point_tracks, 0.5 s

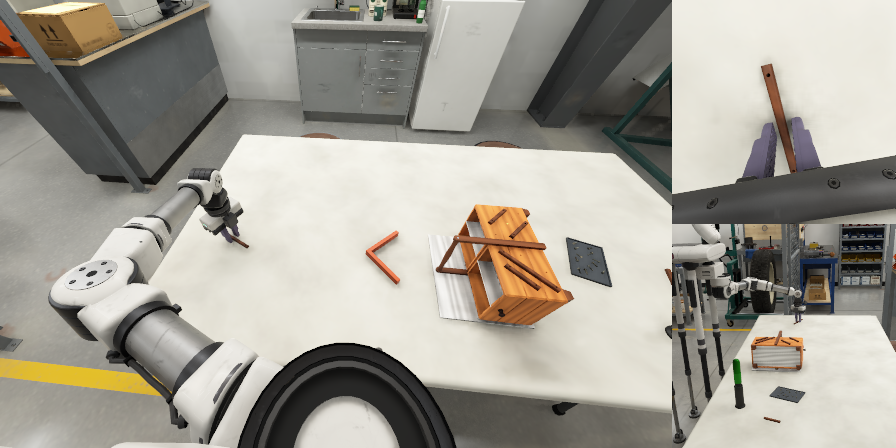R -332 38 816, 0 66 75, 53 -64 56, 19. Base. Head 5 49. Camera 655, 0 -65 -76
0: (218.6, 208.7, 0.725)
1: (226.7, 239.0, 0.805)
2: (236.0, 230.9, 0.827)
base: (0.000, 0.000, 0.000)
head: (0.094, 0.857)

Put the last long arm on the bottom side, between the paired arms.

0: (218.3, 209.1, 0.726)
1: (227.0, 238.8, 0.807)
2: (235.3, 231.6, 0.827)
